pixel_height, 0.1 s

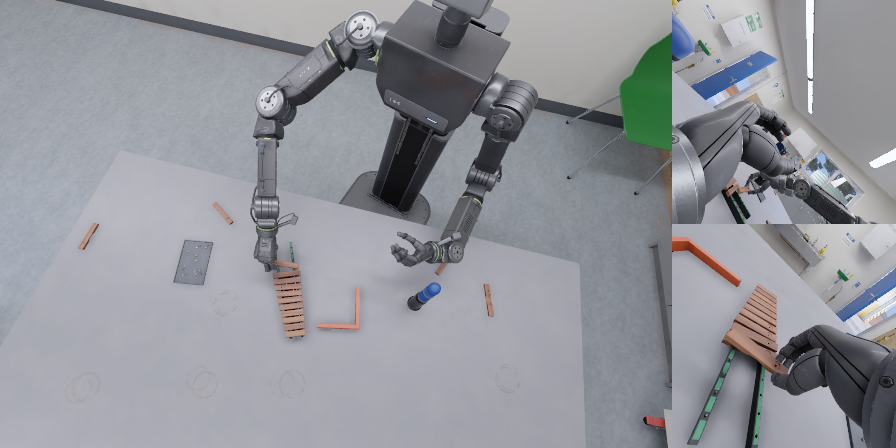R -145 1080 335, 5 100 -8, -13 -7 -99, 12, tips 13 29 104, 19 54 105, 5 54 105, -9 36 47, -18 35 43. L 216 891 339, -81 -38 45, 39 23 89, 32, tips 13 -17 105, 20 -61 105, 5 -61 106, -9 -34 55, -18 -33 50. Base. Camera 1137, 5 92 40, 100 -5 0

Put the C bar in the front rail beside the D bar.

R270262052502500505488t501511496i499495499m500495498r499500499l501499501 L397240246500500500501t500500500i500500500m500500500r500500500l500500500 B500500500
